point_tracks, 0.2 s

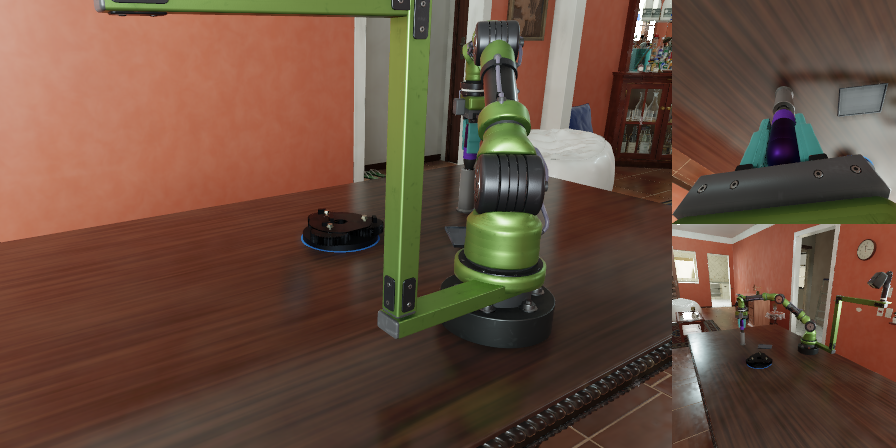R 327 -188 1305, 0 94 33, 4 33 -94, 32. Camera 1175, 0 -94 -33
0: (473.6, 95.1, 1.265)
1: (466.6, 143.5, 1.329)
2: (472.6, 147.7, 1.280)

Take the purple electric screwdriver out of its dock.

0: (475.4, 80.7, 1.243)
1: (469.8, 131.1, 1.298)
2: (472.1, 132.9, 1.279)
